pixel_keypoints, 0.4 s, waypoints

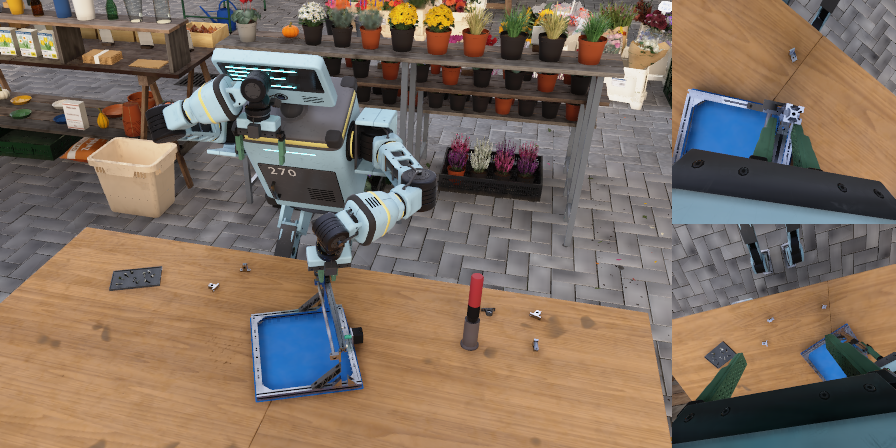R -208 -186 1836, 1 85 53, 96 14 -24, 110. L -23 141 1763, -5 59 81, 99 -9 13, 22. Base. Camera 1190, -2 -85 -53

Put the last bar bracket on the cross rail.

L492539499499575500481577499
